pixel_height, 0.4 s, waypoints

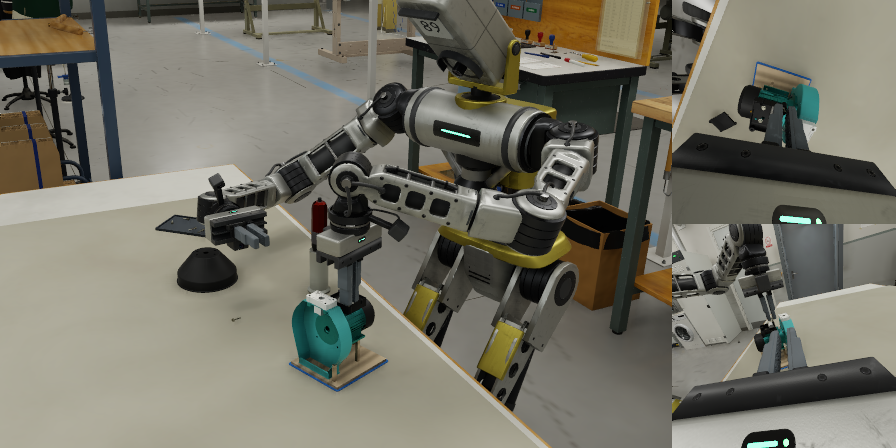R -137 552 1264, 54 -3 -84, -84 0 -54, 10. L 25 579 1104, 0 100 0, -64 0 -77, 6. Base. Camera 724, 0 38 93, 100 -1 0

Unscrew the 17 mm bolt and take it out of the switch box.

R258239173 L348293148500500500499 B500500500
